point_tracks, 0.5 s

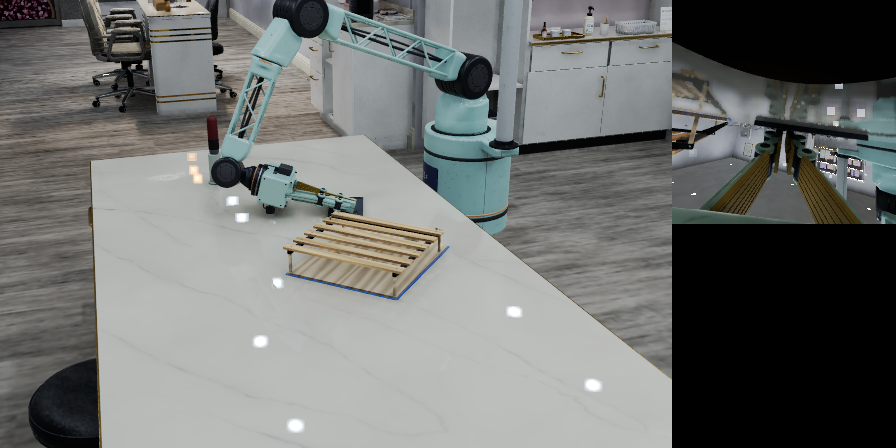R 30 -54 2156, 96 26 0, 10 -37 92, 6. Base. Camera 786, -1 -93 -38
0: (304.0, 191.9, 2.156)
1: (345.7, 205.1, 2.144)
2: (346.5, 201.7, 2.168)
base: (0.000, 0.000, 0.000)

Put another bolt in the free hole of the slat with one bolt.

0: (308.4, 170.7, 2.114)
1: (348.8, 189.6, 2.109)
2: (349.7, 186.4, 2.133)
